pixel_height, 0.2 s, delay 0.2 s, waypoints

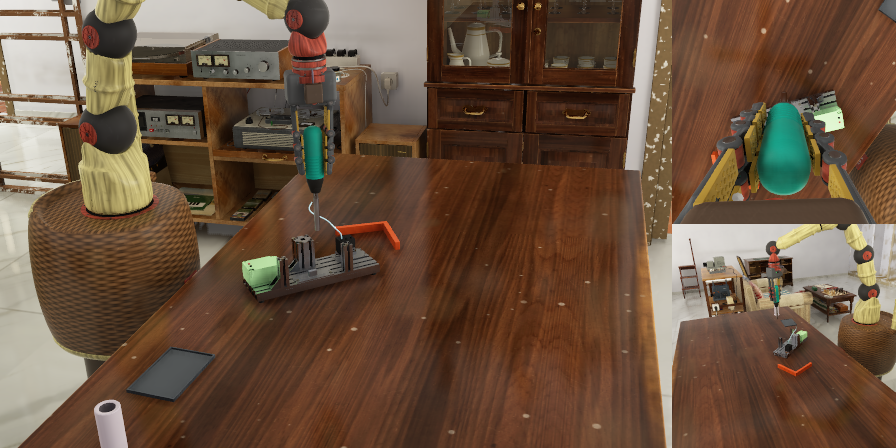R -64 500 1484, 0 100 0, -98 -1 -19, 36. Base. Camera 809, -2 39 92, 100 4 0

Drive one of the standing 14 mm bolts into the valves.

R339154295501479500490 B500499500
